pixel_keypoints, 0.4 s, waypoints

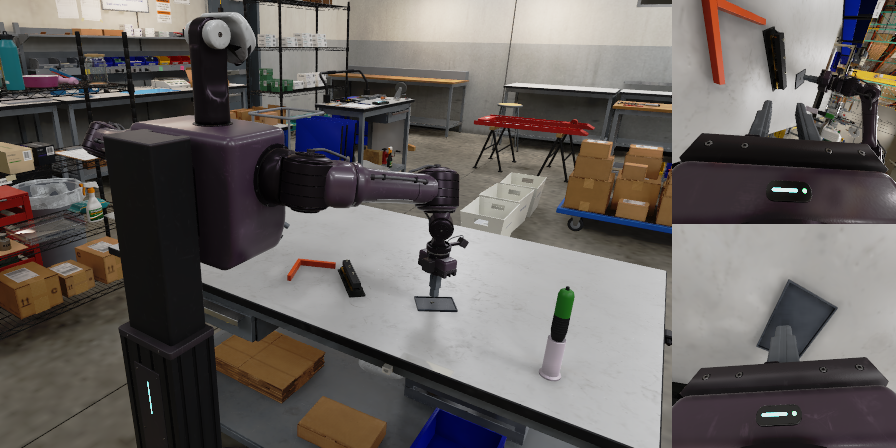R 288 200 1435, -2 94 35, 53 31 -79, 0. L -166 20 1504, 85 53 7, 52 -78 -36, 32. Base. Camera 719, 2 -94 -35

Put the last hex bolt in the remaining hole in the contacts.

R599543498594594507598605489 L412477500 B500500500
